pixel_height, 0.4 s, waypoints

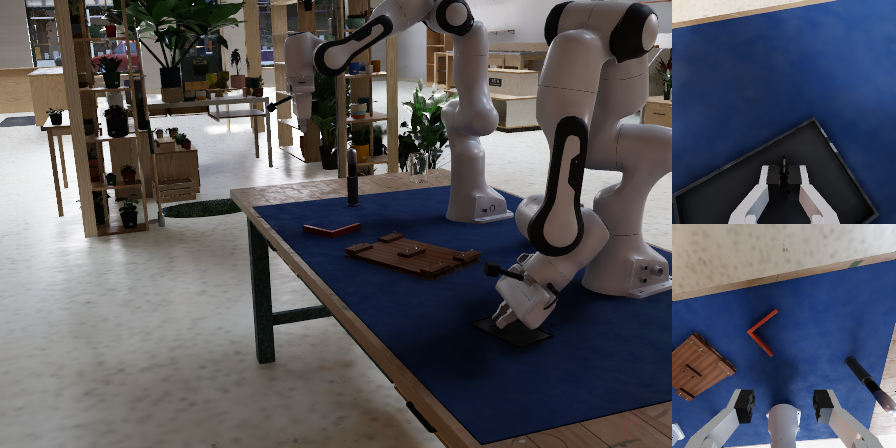R -115 280 2209, 0 100 0, -15 0 99, 50. L 322 586 1368, -69 72 -3, -5 0 100, 6. Camera 610, -1 26 97, 100 3 0

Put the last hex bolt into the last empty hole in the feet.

R301126330500500500500 L499310042500501500494
